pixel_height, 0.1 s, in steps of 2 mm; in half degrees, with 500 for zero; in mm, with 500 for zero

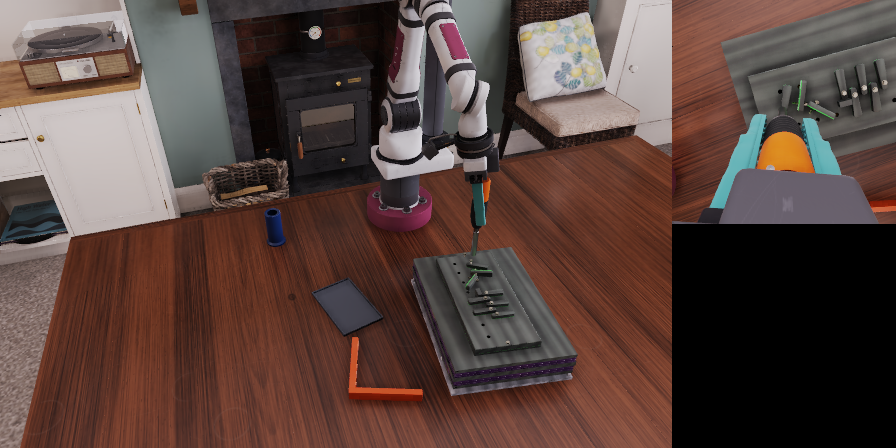R 251 624 872, 17 98 -4, -22 0 -98, 30. Camera 1604, -3 59 81, 100 5 0

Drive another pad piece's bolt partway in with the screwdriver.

R482210491500500500470
